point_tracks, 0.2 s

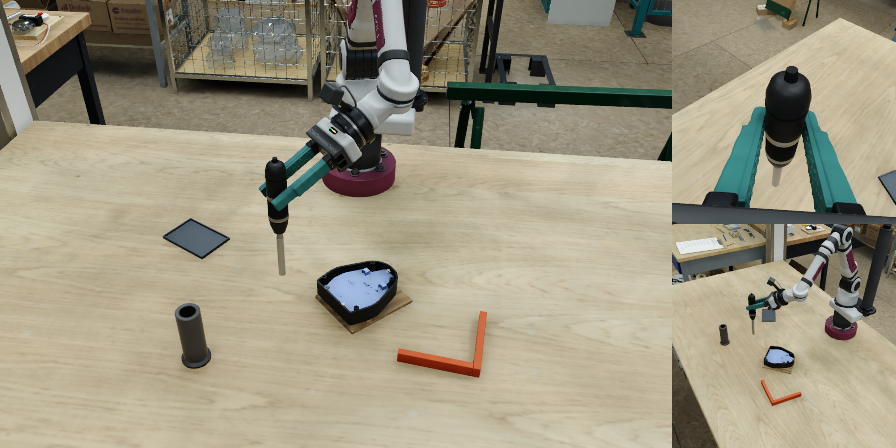R -92 -43 940, -75 65 -8, -52 -51 68, 31. Camera 795, 0 -80 -60
0: (334.0, 141.9, 0.950)
1: (281.2, 202.3, 0.923)
2: (265.5, 185.6, 0.958)

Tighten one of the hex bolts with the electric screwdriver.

0: (361.9, 142.7, 0.978)
1: (307.0, 197.0, 0.961)
2: (300.5, 190.8, 0.975)
